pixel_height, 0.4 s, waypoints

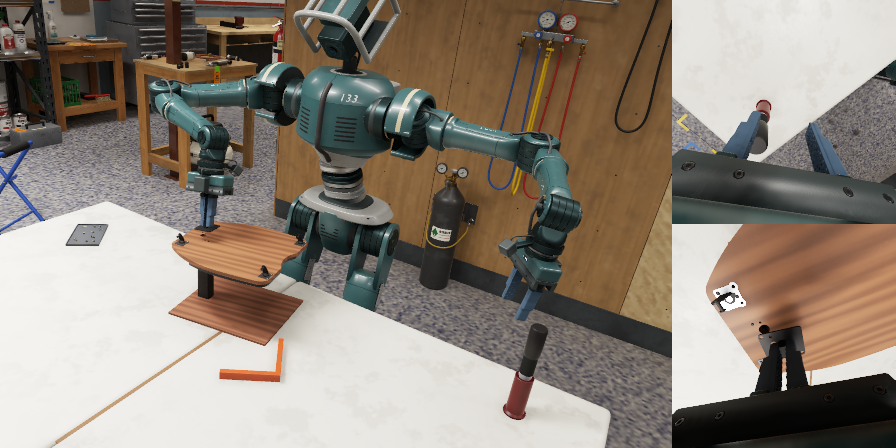R -270 578 1224, -1 96 -28, 90 -11 -41, 7. L 414 549 904, -14 99 6, -12 -7 99, 56. Base. Camera 808, 4 41 91, 100 -10 0

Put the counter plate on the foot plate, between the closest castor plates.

R205222222505493510493 L540315249495488484500
